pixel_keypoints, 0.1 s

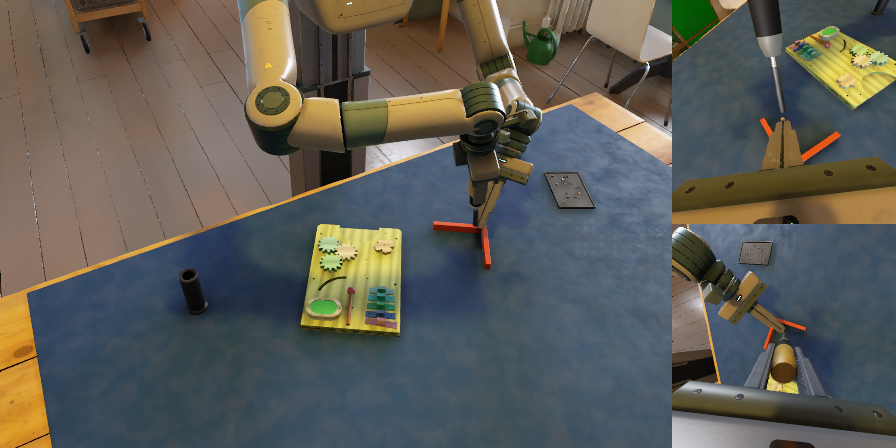R 290 -71 1129, 20 46 87, 7 87 -48, 35. L 339 -3 1294, -35 93 10, -85 -36 38, 2. Base. Camera 1736, 0 -72 -69

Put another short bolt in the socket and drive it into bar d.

R641396500639440493641452507 L661426499638495498644498500 B500500500
